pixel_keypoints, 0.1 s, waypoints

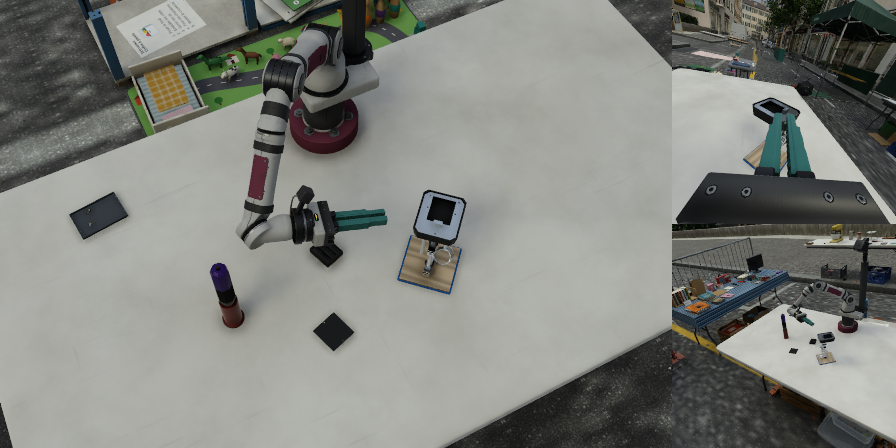R 85 -13 1473, 97 -10 22, 22 76 -61, 6. Camera 1519, -1 -50 -87

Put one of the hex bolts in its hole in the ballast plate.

R518527496576498491579511495
